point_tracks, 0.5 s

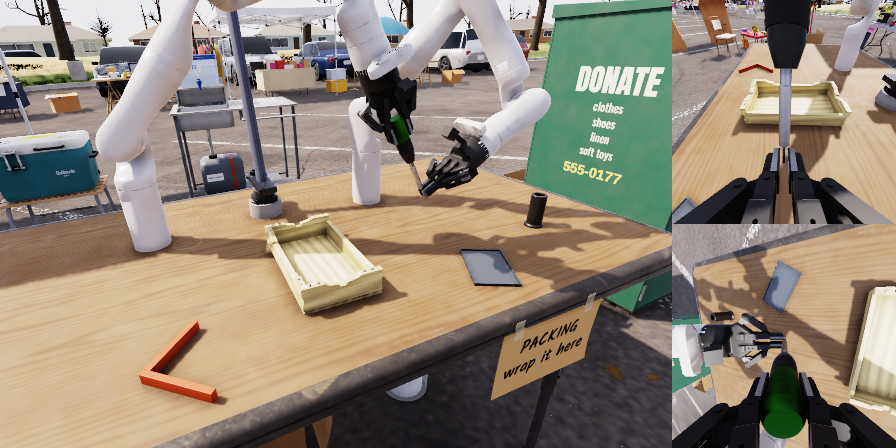R 130 -198 760, 42 71 57, -80 58 -14, 33. L 220 -87 855, -77 64 -7, -40 -40 83, 9. Camera 460, -4 -90 -43
0: (377.3, 73.6, 0.692)
1: (407.2, 121.1, 0.764)
2: (387.5, 134.8, 0.757)
10: (467.0, 153.9, 0.863)
11: (425.2, 183.9, 0.867)
12: (432.7, 187.7, 0.843)

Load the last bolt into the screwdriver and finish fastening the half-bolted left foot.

0: (372.2, 73.7, 0.686)
1: (396.5, 126.0, 0.756)
2: (388.8, 131.3, 0.753)
10: (469.2, 150.9, 0.863)
11: (427.6, 181.5, 0.868)
12: (435.3, 185.3, 0.844)
